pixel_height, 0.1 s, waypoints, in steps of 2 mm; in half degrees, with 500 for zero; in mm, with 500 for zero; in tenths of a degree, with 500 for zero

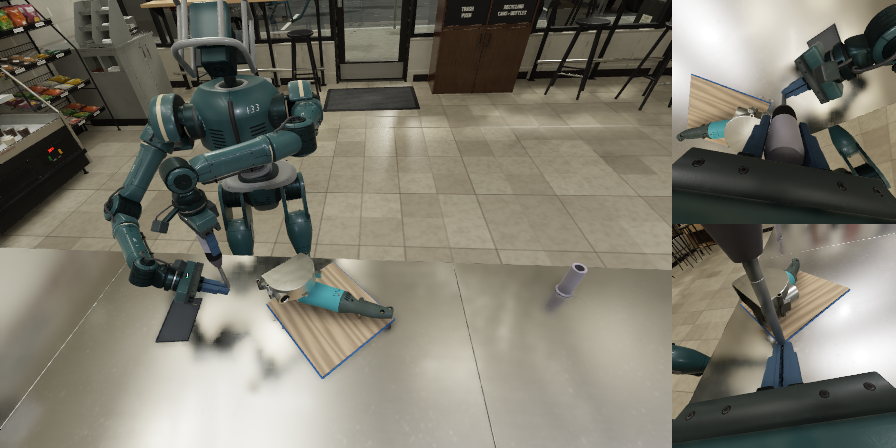R -358 731 558, 85 52 9, 11 0 -99, 2. L -345 556 559, 0 100 0, -73 0 68, 38. Base. Camera 1618, -4 67 74, 100 6 0

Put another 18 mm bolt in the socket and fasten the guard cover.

R224288443500500500501 L209244532500499500462 B500500500
